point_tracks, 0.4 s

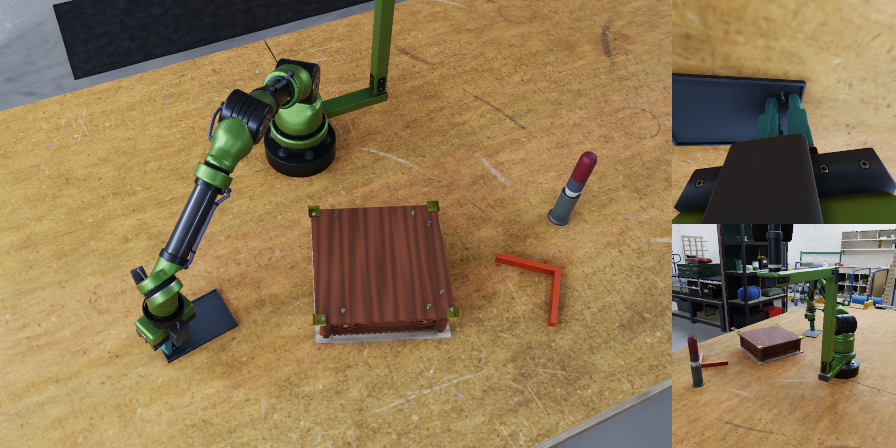R -316 226 1163, -15 57 81, -64 57 -52, 12. Camera 1097, 1 -58 -81
0: (163.9, 312.8, 1.066)
1: (175.4, 335.9, 1.171)
2: (162.3, 347.1, 1.154)

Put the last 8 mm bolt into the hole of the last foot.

0: (163.7, 312.6, 1.065)
1: (172.8, 337.8, 1.167)
2: (164.6, 344.9, 1.156)
